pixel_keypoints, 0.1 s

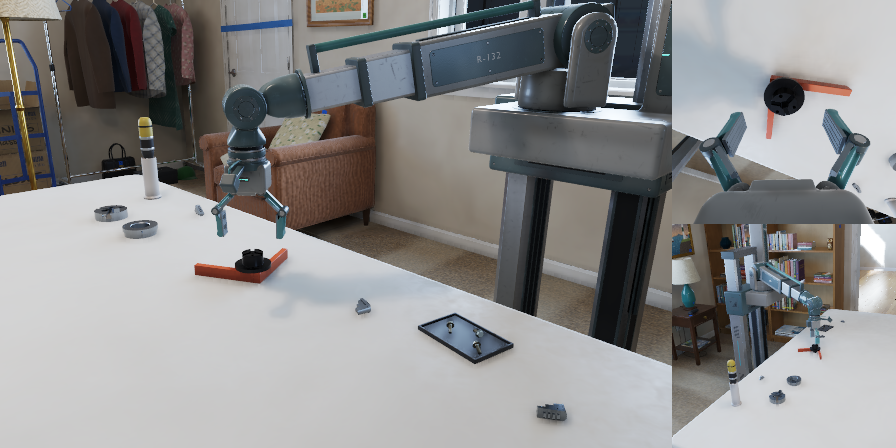R -151 21 986, 1 95 32, -99 -3 12, 94. Base. Camera 405, 0 -95 -31

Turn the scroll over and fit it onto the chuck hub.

R412414499447513499384510499
